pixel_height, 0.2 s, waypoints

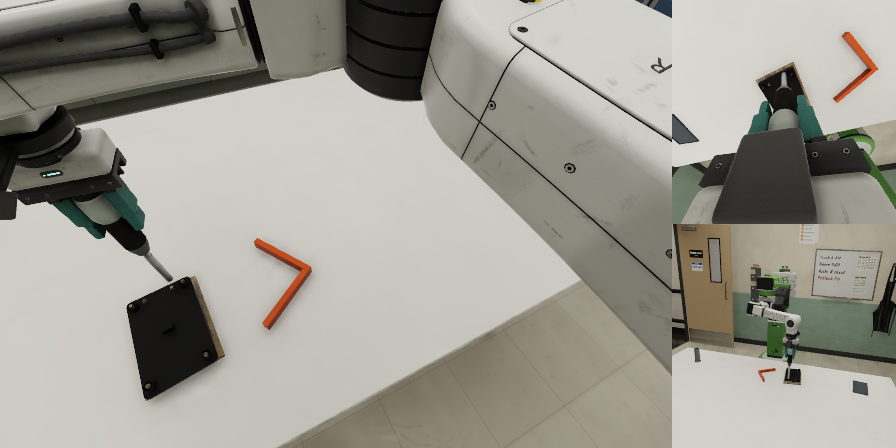R -293 311 248, 0 100 0, 95 0 30, 37. Base. Head -25 52. Camera 513, 0 79 62, 100 0 0

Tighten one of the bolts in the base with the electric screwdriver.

R116223200500500500463 B500500500 E500500
